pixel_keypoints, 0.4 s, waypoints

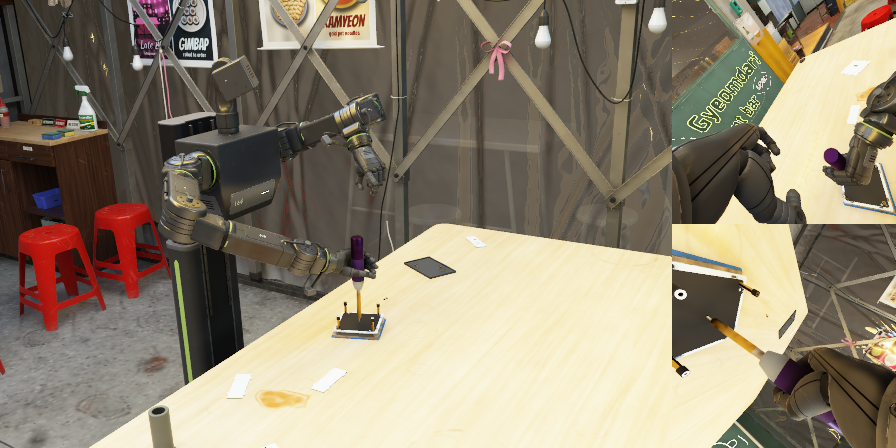R 91 129 1802, 95 31 -8, 14 -17 98, 0, tips 12 39 102, 18 43 103, 4 38 101, -10 41 103, -23 39 90. L 78 -75 1796, 5 95 31, -43 -26 86, 30, tips 13 -10 91, 13 -69 91, 6 -37 62, -9 -34 55, -18 -33 50. Base. Camera 837, -5 -95 -31

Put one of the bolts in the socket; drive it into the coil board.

R490553500534577498535573502t506526484i498476485m500497498r500502500l501499500 L528384500526452498533457501t500500500i500500500m500500500r500500499l500500500 B500500500
